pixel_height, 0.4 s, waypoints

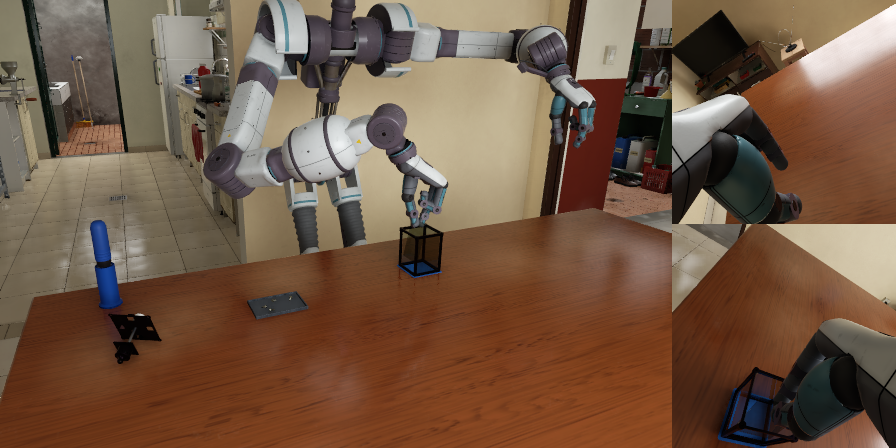R 204 390 1149, -8 100 -3, 98 9 20, 0, tips 22 48 153, 25 63 155, 9 56 79. L 628 228 1351, 0 100 0, -55 0 84, 19, tips 21 -31 153, 23 -85 155, 8 -54 93. Base. Camera 522, 0 33 94, 100 0 0

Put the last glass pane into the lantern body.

R417229105500500500500t503513496i502486495m500500500 L567138294500500500499t500500500i500500500m500500499 B500500500
